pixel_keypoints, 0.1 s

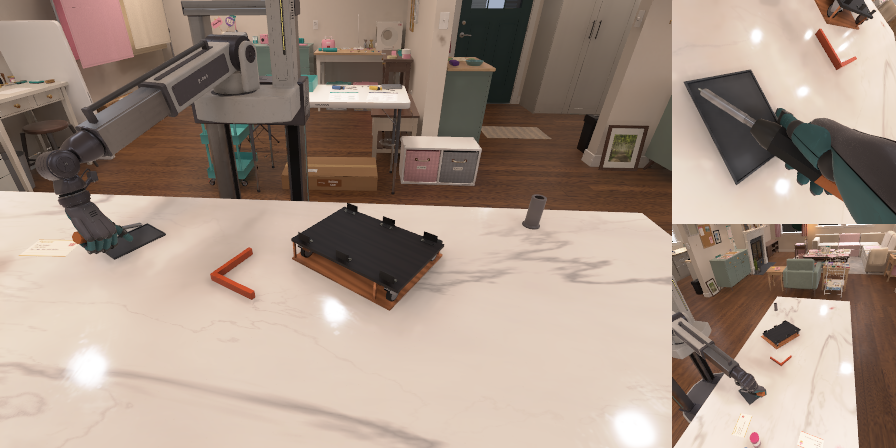R -619 67 956, -40 78 48, 88 47 -2, 0, tips 65 96 78, 21 44 86, 5 35 80, -11 32 76, -28 39 72. Base. Camera 573, -1 -86 -52

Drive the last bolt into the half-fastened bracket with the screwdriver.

R261479480254532482261538482t499499501i500498494m500500493r500500495l500499497 B500500500
